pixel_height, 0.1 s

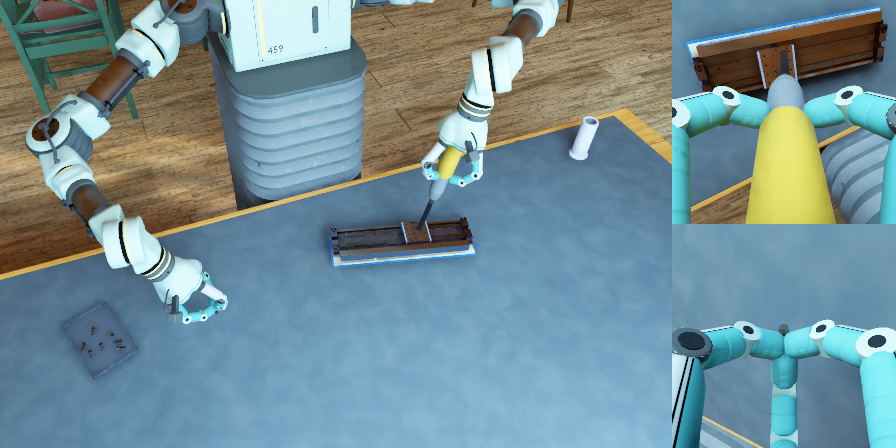R -232 932 645, 50 86 4, -82 46 35, 0, tips 0 -7 134, 7 4 134, -6 4 132. L 210 777 849, -23 97 -8, -85 -24 -47, 24, tips 0 23 132, 17 -8 133, -16 -9 132. Base. Camera 986, 0 73 68, 100 0 0

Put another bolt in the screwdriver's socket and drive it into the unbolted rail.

R235299053475459486501t500505496i493495494m503498498 L419192203491514523485t501485490i481515482m516507488 B500500500
